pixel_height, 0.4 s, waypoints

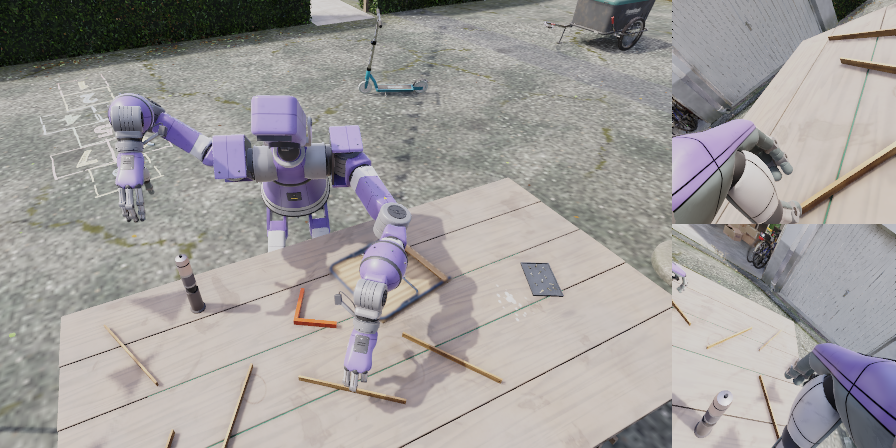R -519 682 902, 0 100 0, 8 0 -100, 96, tips 15 -12 123, 21 106 124, 4 106 125, -13 107 122. L 35 983 571, 0 100 0, 24 0 97, 31, tips 15 -24 124, 24 -70 125, 6 -71 125, -10 -40 65. Base. Camera 1063, -1 64 76, 100 1 0

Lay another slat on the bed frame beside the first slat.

R145203381 L351385028500500500481t501488498i499507498m500507498r500500495
